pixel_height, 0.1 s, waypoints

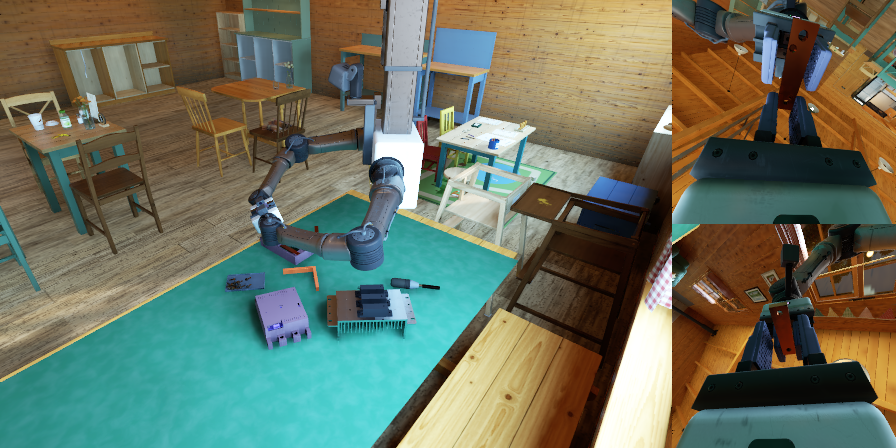R -247 755 1261, 32 -10 -94, 89 -33 33, 34. L -256 710 1241, -32 9 94, -89 33 -33, 18. Base. Camera 1024, 0 53 85, 100 0 0

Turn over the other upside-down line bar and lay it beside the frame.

R267217269 L262209314500500500482 B500500500
